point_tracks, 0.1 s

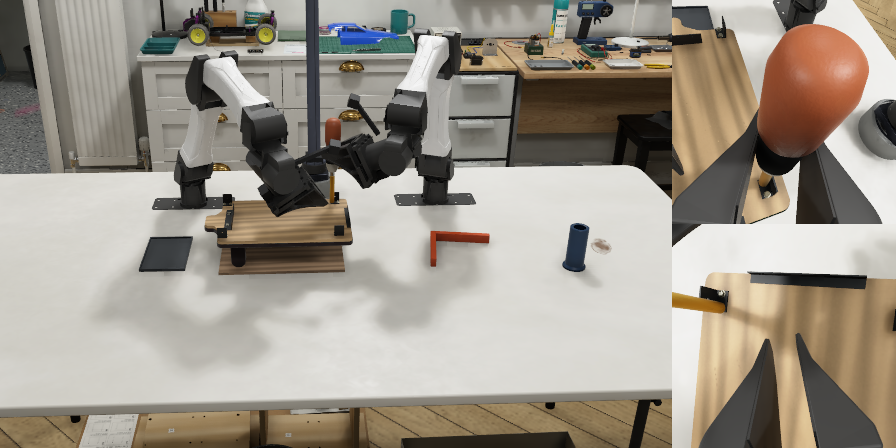R -29 -53 1691, 44 56 70, 34 62 -71, 17. L -15 -156 1736, -83 26 50, 37 -42 83, 29. Camera 835, 0 -90 -44
0: (293.8, 163.1, 1.607)
1: (318.2, 192.7, 1.704)
2: (324.0, 203.2, 1.677)
10: (375.2, 133.7, 1.675)
11: (332.3, 147.0, 1.756)
12: (323.7, 154.9, 1.715)

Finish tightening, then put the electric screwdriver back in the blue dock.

0: (293.7, 163.2, 1.607)
1: (318.2, 192.7, 1.704)
2: (324.0, 203.3, 1.677)
10: (375.2, 134.7, 1.675)
11: (331.4, 148.6, 1.751)
12: (324.6, 155.1, 1.719)
